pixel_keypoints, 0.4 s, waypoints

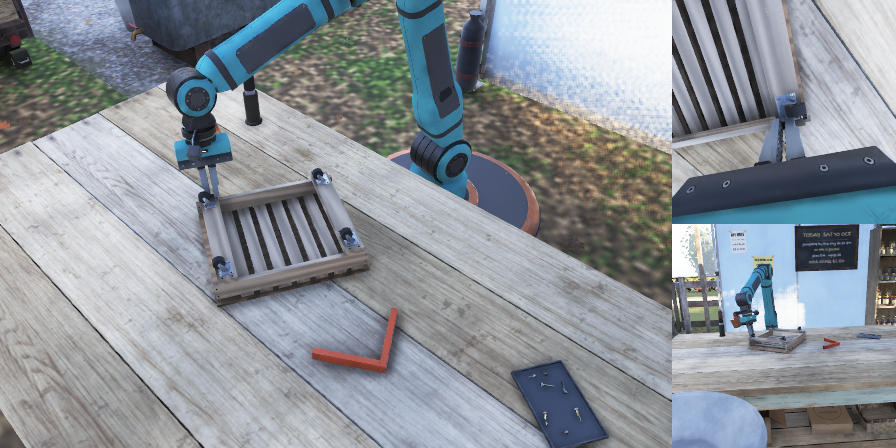R -270 -71 1275, 7 84 54, -95 21 -21, 6. Base. Camera 889, -1 -73 -68

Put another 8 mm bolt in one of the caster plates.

R364373506380449500371452501 B500500500
